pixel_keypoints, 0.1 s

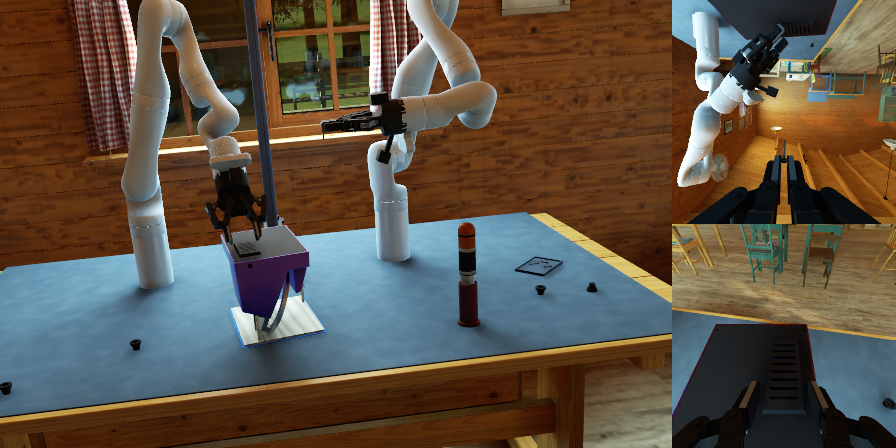R -202 18 1416, 26 84 -47, -96 15 -25, 52. L -6 -205 1357, -99 15 -7, 11 29 -95, 6. Camera 599, -8 -96 -27

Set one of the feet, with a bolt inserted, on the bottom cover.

R396437497422500497388508497 L552340500497353502496350498
